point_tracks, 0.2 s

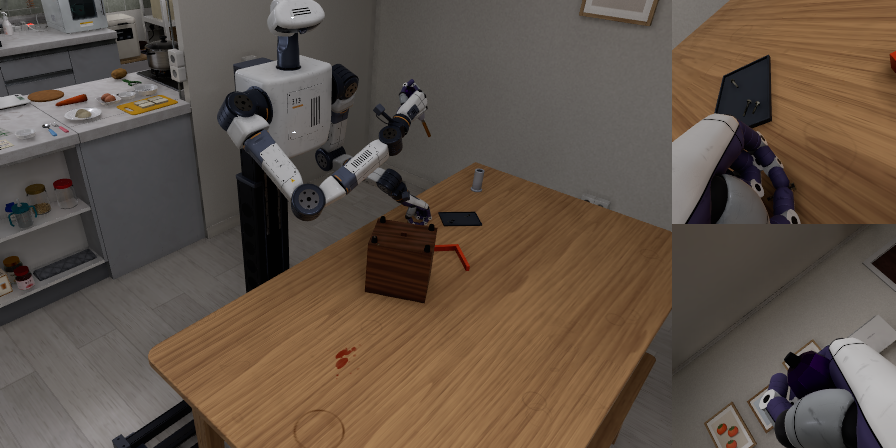R 235 -441 1714, -6 -70 71, 84 -42 -34, 0, tips 35 65 102, 20 38 68, 5 36 68, -9 31 65, -21 30 63. L 310 12 1988, 8 91 40, -95 19 -23, 0, tips 18 -40 105, 19 -53 107, 6 -45 63, -10 -42 57, -22 -42 52. Base. Camera 1065, 2 -85 -53
0: (414.1, 106.0, 1.628)
1: (405.1, 87.4, 1.717)
2: (410.6, 84.3, 1.711)
3: (0.035, 0.065, 0.102)
4: (0.020, 0.038, 0.068)
5: (0.005, 0.036, 0.068)
6: (-0.009, 0.031, 0.065)
7: (-0.021, 0.030, 0.063)
10: (417.5, 196.2, 1.940)
11: (415.7, 226.7, 1.986)
12: (420.6, 225.7, 1.990)
13: (0.018, -0.040, 0.105)
14: (0.019, -0.053, 0.107)
15: (0.006, -0.045, 0.063)
16: (-0.010, -0.042, 0.057)
17: (-0.022, -0.042, 0.052)
base: (0.000, 0.000, 0.000)

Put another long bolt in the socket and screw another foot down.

0: (414.1, 105.7, 1.628)
1: (405.1, 87.4, 1.718)
2: (410.6, 84.2, 1.711)
3: (0.034, 0.069, 0.100)
4: (0.021, 0.046, 0.057)
5: (0.005, 0.046, 0.057)
6: (-0.010, 0.043, 0.053)
7: (-0.022, 0.039, 0.046)
10: (418.1, 193.1, 1.933)
11: (416.3, 223.8, 1.978)
12: (421.3, 222.8, 1.983)
13: (0.018, -0.044, 0.104)
14: (0.020, -0.049, 0.105)
15: (0.006, -0.045, 0.062)
16: (-0.010, -0.043, 0.056)
17: (-0.022, -0.042, 0.051)
